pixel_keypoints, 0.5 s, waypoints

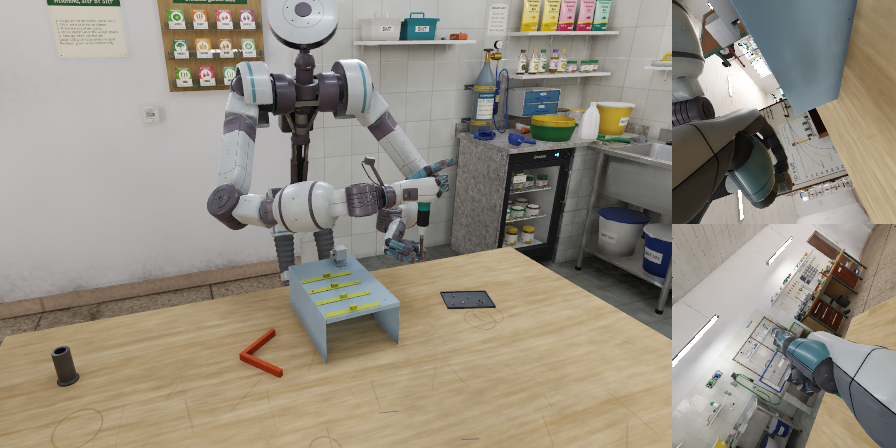R 294 -133 1287, 61 -33 72, 79 20 -58, 0, tips 85 117 98, 32 52 86, 7 52 85. L 245 97 1305, 69 36 -63, 70 -12 70, 0, tips 25 -50 133, 28 -64 135, 9 -55 81. Base. Camera 752, -1 -93 -37

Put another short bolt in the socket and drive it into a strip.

R582451505599433505605435505t498501500i500502494m500503493 L552524500t500496498i500502498m500500500 B500500500
